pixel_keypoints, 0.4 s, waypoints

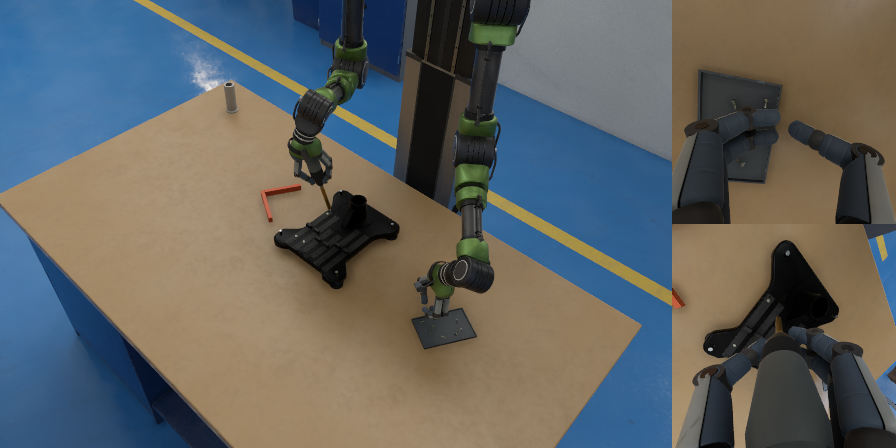R -46 -131 1715, 33 66 67, 94 -28 -18, 19, tips 0 -24 145, 12 13 146, -12 13 146. L 238 221 1605, -26 69 68, -35 -72 60, 8, tips 0 13 130, 12 -12 131, -12 -12 131. Base. Camera 1330, 2 -70 -71

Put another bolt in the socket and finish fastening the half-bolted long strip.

R491383495491432498500430501t500524490i500485494m500479490 L615596488603634490606643492t500500500i500500500m500500500 B500500500
